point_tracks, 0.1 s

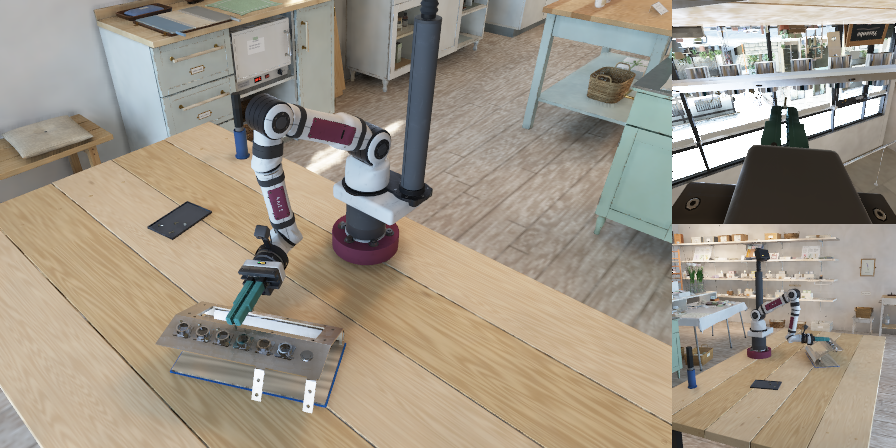R -183 170 967, -31 60 -73, 93 5 -36, 5. Camera 850, 0 -81 -59
0: (261.9, 272.2, 1.055)
1: (228.9, 315.7, 0.972)
2: (240.8, 317.2, 0.963)

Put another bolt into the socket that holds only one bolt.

0: (262.6, 275.0, 1.059)
1: (229.8, 318.7, 0.976)
2: (241.8, 320.3, 0.967)
